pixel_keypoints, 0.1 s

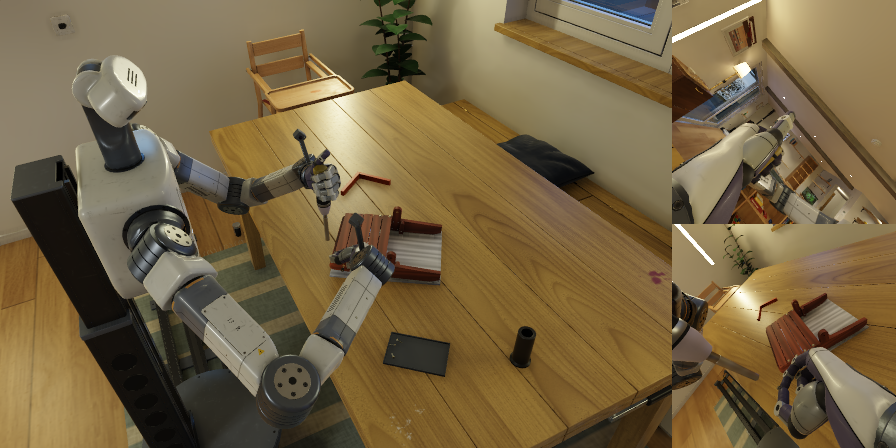R -3 81 1249, -73 14 67, 64 -22 74, 0, tips 19 41 106, 20 53 107, 6 45 62, -10 43 56, -22 42 51. L -62 -83 1097, -41 39 -82, -87 10 48, 0, tips 69 -93 80, 22 -49 86, 5 -43 81, -11 -41 78, -29 -44 74. Base. Camera 1037, -7 -77 -63

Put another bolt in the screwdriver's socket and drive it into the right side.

R539542515495547502499543503t503513492i501488492m500499501r500500500l500500500 L494416499467442500475441500t496498500i500501497m500500495r500500496l500500499 B500500500
